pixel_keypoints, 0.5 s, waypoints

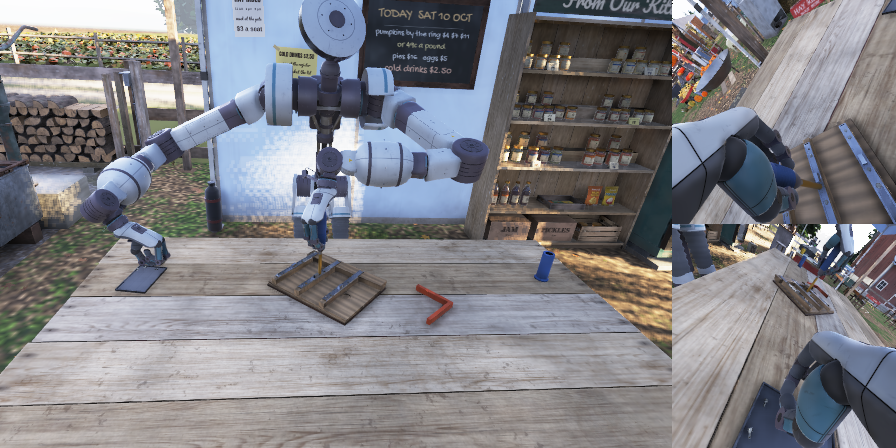R -606 141 1309, -1 90 43, 100 4 -7, 0, tips 24 50 133, 28 64 135, 9 55 84. L -50 56 1248, 17 88 45, 42 -48 78, 21, tips 21 -32 153, 34 -74 154, 9 -72 155. Base. Camera 750, 5 -90 -43

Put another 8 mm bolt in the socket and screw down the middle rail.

R311514500t501503498i501498499m500500500 L476475500485522496481528505t500474492i497513496m499510496 B500500500
